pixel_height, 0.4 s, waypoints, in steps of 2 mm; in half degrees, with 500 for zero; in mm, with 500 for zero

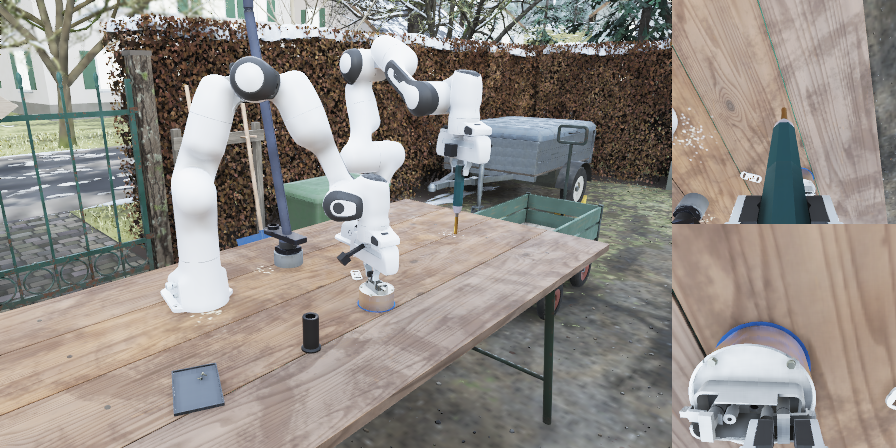R 101 547 1260, 0 100 0, -47 0 88, 13. L 372 280 1428, -1 100 -1, 44 0 -90, 28. Camera 1387, 0 30 95, 100 0 0

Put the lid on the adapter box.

R371268427500494500526 L459169554500500500472
